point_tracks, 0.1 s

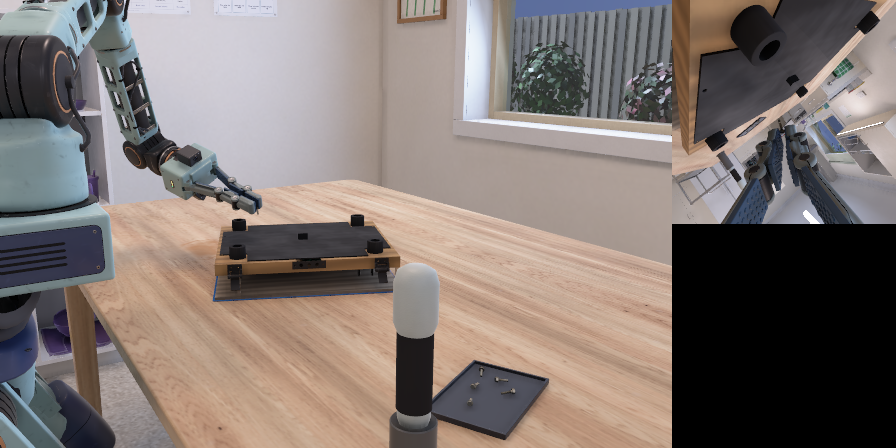R -159 -41 1206, 81 40 -44, 59 -56 58, 6. Base. Camera 375, -1 -97 -24
0: (201.5, 176.3, 1.259)
1: (243.6, 204.5, 1.199)
2: (253.2, 196.7, 1.214)
base: (0.000, 0.000, 0.000)

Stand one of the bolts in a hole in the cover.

0: (186.1, 182.1, 1.278)
1: (227.4, 205.1, 1.214)
2: (236.7, 199.8, 1.232)
